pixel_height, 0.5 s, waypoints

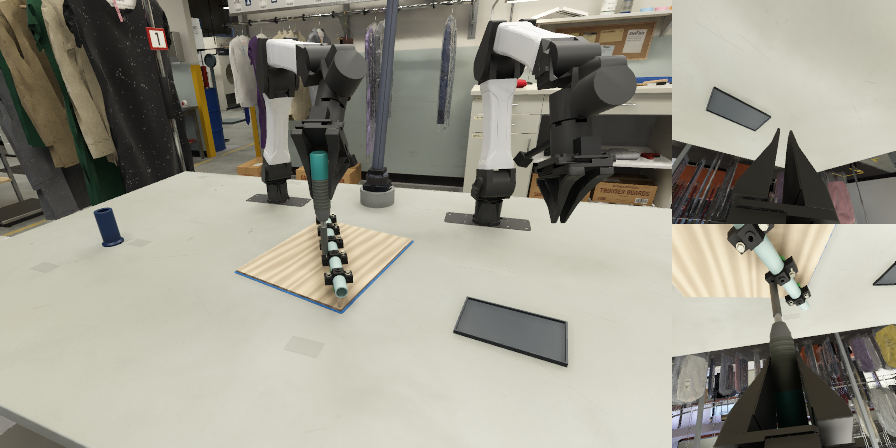R -34 208 608, -19 71 -68, 96 0 -27, 31. L 366 253 564, -2 91 -42, 100 0 -5, 12. Camera 381, -2 41 91, 100 4 0

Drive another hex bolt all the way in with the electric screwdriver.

R321190175500500500490 L557215128500500500501
